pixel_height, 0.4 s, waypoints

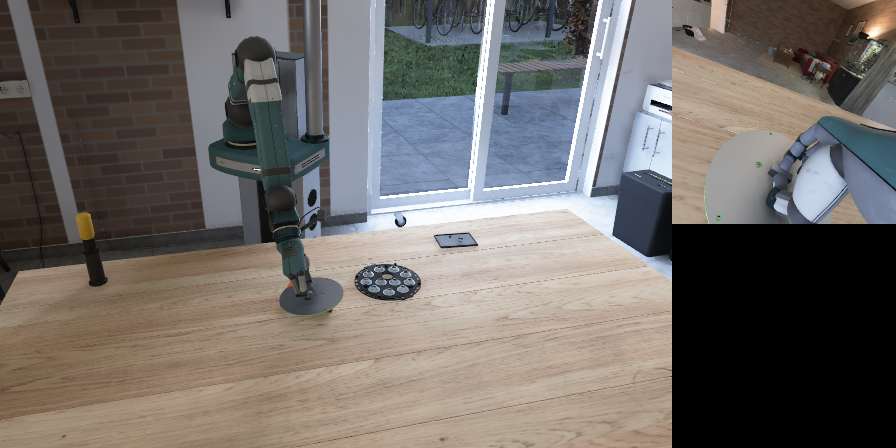R -65 714 1061, 33 94 -9, -9 -6 -99, 0, tips 18 35 107, 19 54 108, 7 45 64. Base. Camera 803, 0 45 90, 100 1 0

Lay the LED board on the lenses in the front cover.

R365272087500471498500t501504498i501496497m500500500 B500500500
